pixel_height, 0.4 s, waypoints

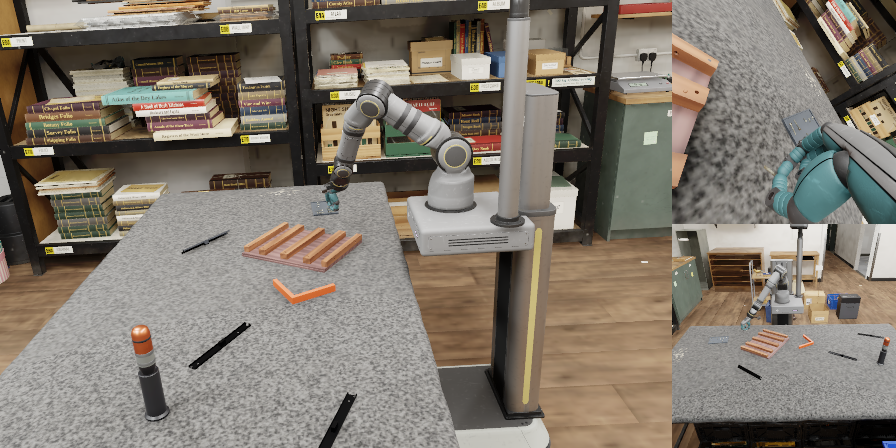R -46 677 1870, 7 100 3, -42 1 91, 0, tips 15 33 90, 16 44 91, 5 37 58. Base. Camera 743, -2 36 93, 100 6 0

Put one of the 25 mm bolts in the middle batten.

R337213069518487467501t499501499i500499499m500500500 B500500500
